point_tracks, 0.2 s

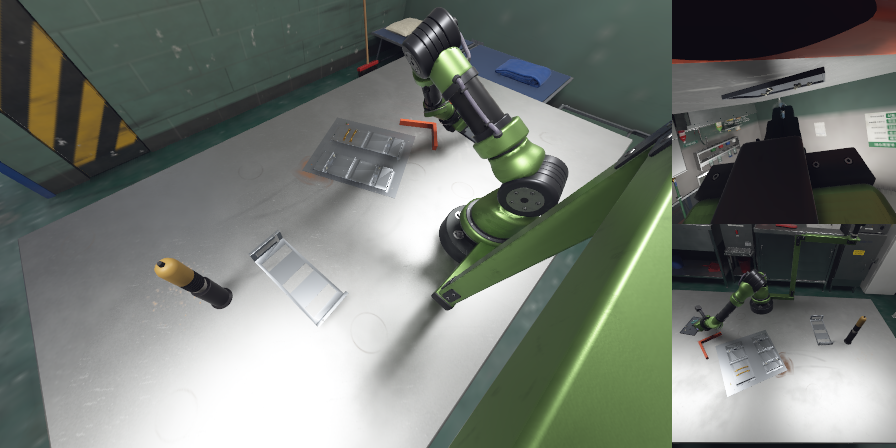R 482 -347 778, 86 2 50, -27 -83 49, 5. Camera 531, 0 -52 -85
0: (453.2, 114.0, 0.718)
1: (475.8, 125.2, 0.772)
2: (471.8, 120.9, 0.784)

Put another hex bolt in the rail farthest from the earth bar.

0: (442.8, 105.9, 0.700)
1: (465.2, 125.9, 0.753)
2: (463.4, 122.2, 0.763)
